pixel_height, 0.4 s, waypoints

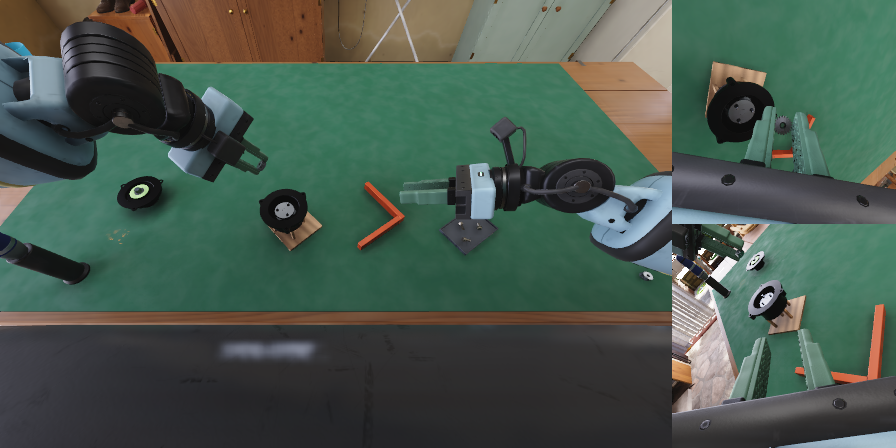R 128 332 262, -89 38 24, 39 40 83, 29. L -143 308 312, 32 87 38, 58 -50 65, 17. Head 0 59. Camera 488, 0 86 51, 100 0 0

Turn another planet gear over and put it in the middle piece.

R456189169521498539500 L321151206510520455495
